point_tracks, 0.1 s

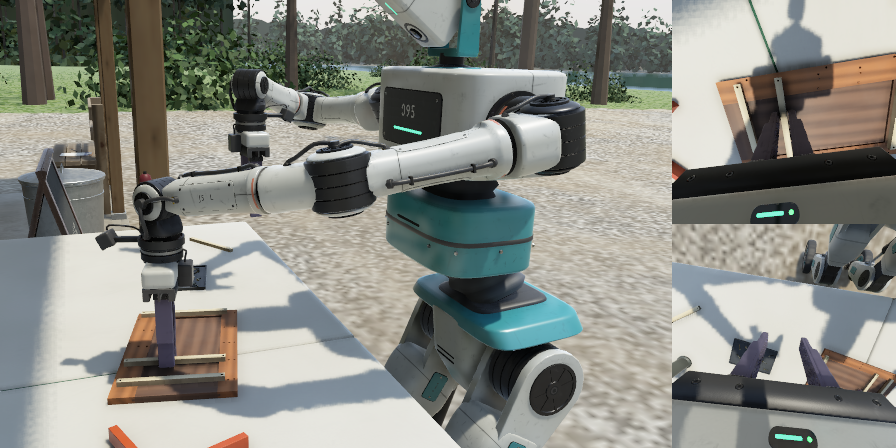R -181 -36 1341, -2 97 26, 37 25 -90, 56. L -272 212 1007, -2 97 26, -15 -26 95, 18. Base. Camera 1257, 2 -97 -26
0: (250.0, 150.9, 1.310)
1: (246.7, 202.6, 1.375)
2: (255.3, 210.5, 1.307)
10: (162.9, 284.5, 0.976)
11: (167.8, 349.1, 1.025)
12: (165.2, 359.8, 0.989)
base: (0.000, 0.000, 0.000)

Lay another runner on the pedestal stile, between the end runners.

0: (250.1, 151.1, 1.310)
1: (246.8, 202.7, 1.375)
2: (255.4, 210.6, 1.307)
10: (162.9, 284.5, 0.976)
11: (168.2, 347.4, 1.031)
12: (164.8, 361.6, 0.983)
